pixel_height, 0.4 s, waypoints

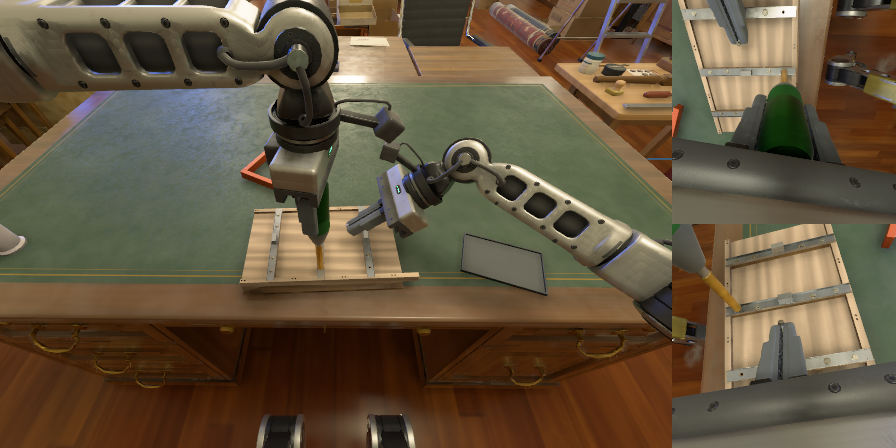R 34 389 321, -75 66 -4, -7 -1 100, 2. L -30 285 257, 1 100 0, -20 0 -98, 37. Base. Head 0 50. Camera 465, 0 77 64, 100 0 0

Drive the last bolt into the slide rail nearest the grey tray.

R345232055499503502499 L314216173500500500463
